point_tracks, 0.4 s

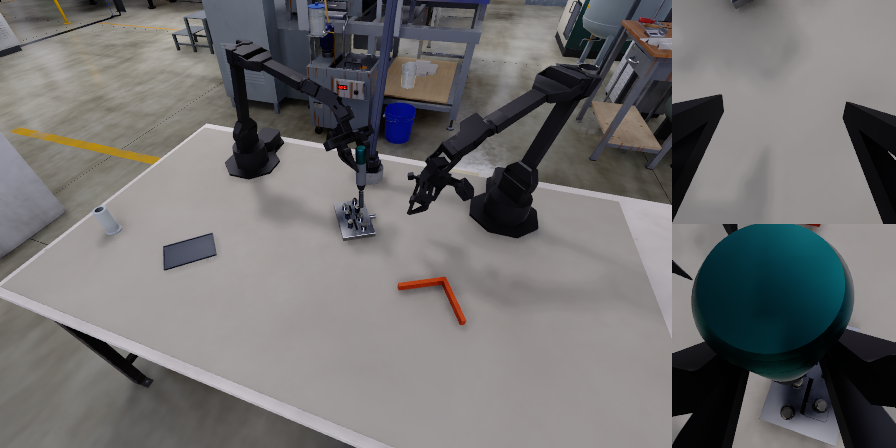R 73 -165 930, 39 92 8, -86 39 -33, 31. L 224 -56 932, -28 60 75, 34 -67 67, 66. Camera 738, -2 -71 -71
0: (344.2, 127.0, 0.921)
1: (367.5, 163.2, 0.938)
2: (352.9, 169.0, 0.921)
10: (433.4, 173.9, 0.843)
11: (414.8, 194.6, 0.961)
12: (409.6, 213.2, 0.904)

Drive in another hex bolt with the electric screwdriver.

0: (341.5, 130.1, 0.919)
1: (363.0, 167.3, 0.936)
2: (349.6, 172.2, 0.921)
